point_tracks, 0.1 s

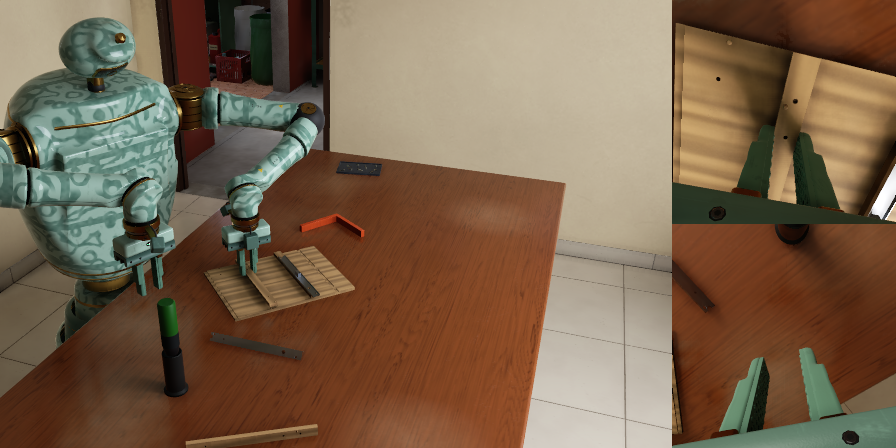R -378 125 1447, -1 89 45, -69 32 -65, 28. L -221 114 1794, -1 89 45, 89 -20 41, 18. Base. Camera 937, 1 -89 -45
0: (141.9, 232.0, 1.393)
1: (158.7, 280.1, 1.463)
2: (138.3, 288.9, 1.432)
10: (244.8, 225.7, 1.740)
11: (254.3, 266.7, 1.802)
12: (240.0, 270.0, 1.787)
base: (0.000, 0.000, 0.000)

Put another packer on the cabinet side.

10: (244.8, 226.6, 1.742)
11: (250.9, 268.3, 1.800)
12: (243.4, 270.1, 1.792)
